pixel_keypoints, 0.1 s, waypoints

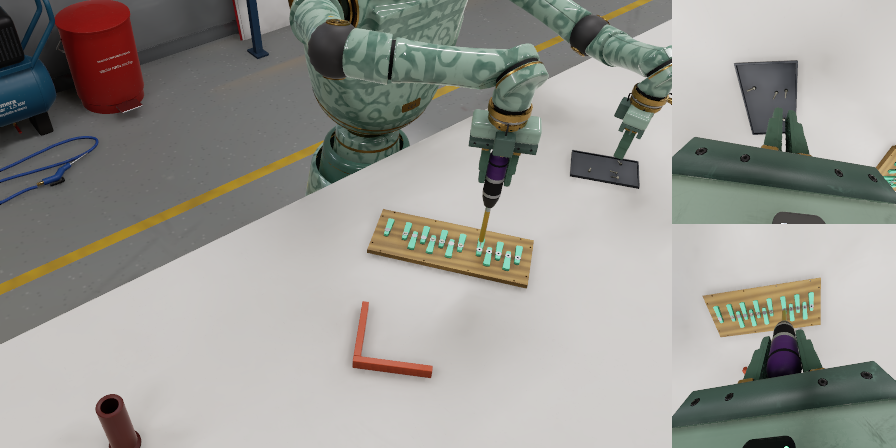R 281 -84 1182, 0 72 69, 98 15 -15, 33. L 617 -158 1451, -11 72 69, -53 54 -65, 7. Base. Camera 1704, 1 -73 -68

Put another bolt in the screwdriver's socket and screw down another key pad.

R669343500645425499669430500 L799329516774400517782391517 B500501500
